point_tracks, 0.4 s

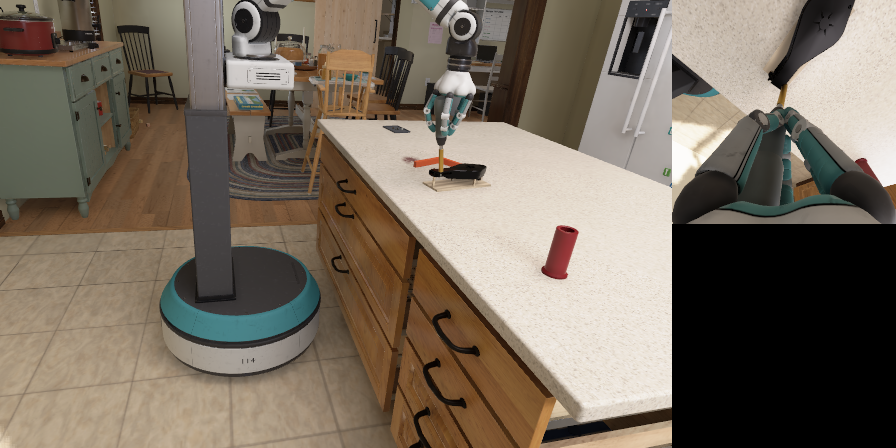R 302 -259 1209, -7 91 42, 17 42 -89, 16, tips 0 -7 147, 9 -2 151, 3 8 150, -18 27 146, -34 -11 147. Base. Camera 1184, 6 -91 -41
0: (455.0, 81.2, 1.159)
1: (444.2, 125.8, 1.225)
2: (449.5, 128.8, 1.193)
3: (0.000, -0.007, 0.147)
4: (0.009, -0.002, 0.151)
5: (0.003, 0.008, 0.150)
6: (-0.018, 0.027, 0.146)
7: (-0.034, -0.011, 0.147)
base: (0.000, 0.000, 0.000)

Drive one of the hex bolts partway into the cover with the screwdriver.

0: (455.0, 81.2, 1.159)
1: (443.2, 125.2, 1.231)
2: (450.6, 129.5, 1.186)
3: (0.000, 0.026, 0.121)
4: (-0.038, 0.012, 0.104)
5: (-0.019, -0.027, 0.105)
6: (0.005, -0.007, 0.120)
7: (0.007, 0.005, 0.119)
